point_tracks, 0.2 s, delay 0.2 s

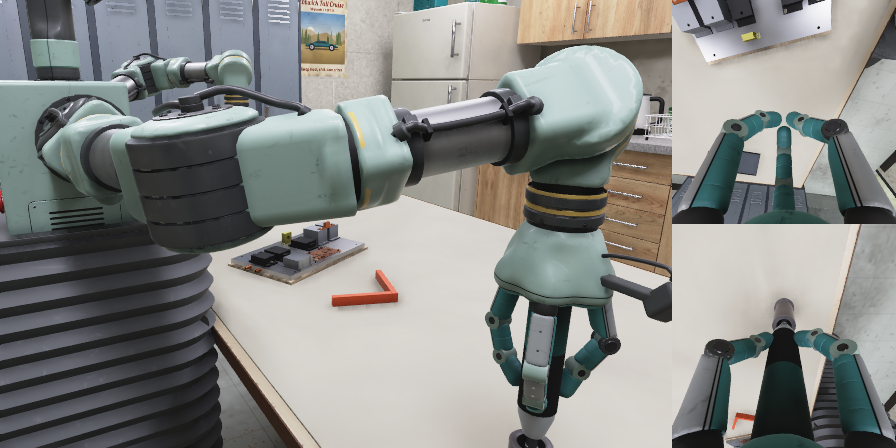R 181 141 450, -1 96 28, -100 -1 -1, 27, tips 0 -22 146, 20 10 146, -16 13 145. L -245 -144 1282, -1 96 27, -31 25 -91, 8, tips 0 12 147, 10 -6 146, -11 -6 146. Base. Camera 421, 1 -96 -27
0: (555.7, 254.8, 0.416)
1: (563.6, 381.2, 0.450)
2: (511.6, 381.0, 0.450)
3: (0.000, -0.022, 0.146)
4: (0.020, 0.010, 0.146)
5: (-0.016, 0.013, 0.145)
10: (236.5, 118.3, 1.250)
11: (235.9, 167.2, 1.270)
12: (241.3, 165.5, 1.295)
13: (0.000, 0.012, 0.147)
14: (0.010, -0.006, 0.146)
15: (-0.011, -0.006, 0.146)
base: (0.000, 0.000, 0.000)

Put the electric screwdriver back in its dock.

0: (552.7, 276.3, 0.422)
1: (553.0, 399.4, 0.456)
2: (517.7, 399.3, 0.456)
3: (-0.001, 0.009, 0.128)
4: (-0.017, -0.010, 0.118)
5: (0.018, -0.011, 0.115)
10: (236.4, 118.3, 1.251)
11: (235.8, 167.1, 1.270)
12: (241.1, 165.5, 1.295)
